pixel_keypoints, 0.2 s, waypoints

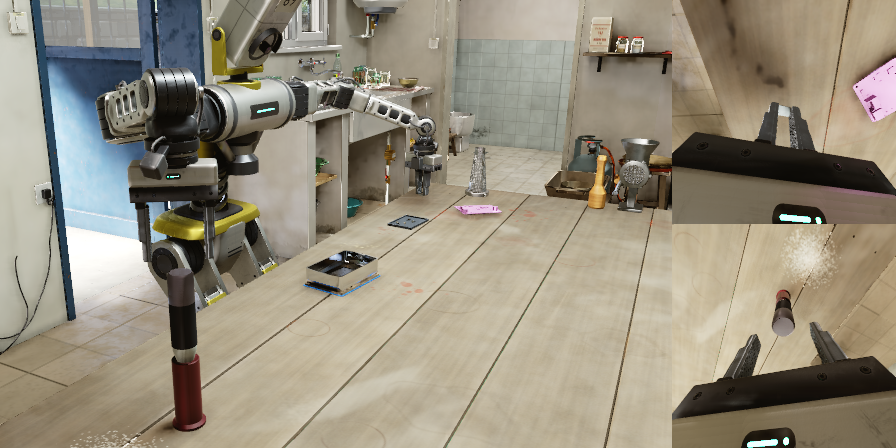R -212 35 886, -1 96 28, -98 4 -19, 70. L 277 -106 2113, -1 96 29, 72 20 -66, 17. Base. Camera 553, 1 -96 -29

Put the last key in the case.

R338407500 L583389479584447479578445478
